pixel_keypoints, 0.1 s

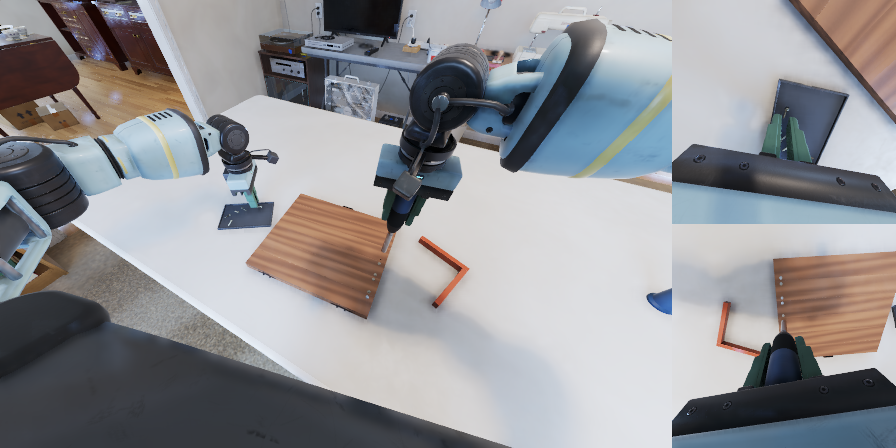R 112 -16 405, -5 63 78, -97 -22 12, 32. L -242 -67 661, 0 64 77, 7 77 -64, 9. Base. Head 14 50. Camera 1254, 0 -64 -77

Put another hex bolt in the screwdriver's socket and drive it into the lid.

R617390456578477478567472461 L406419514419475508420462516 B500500500 E500500
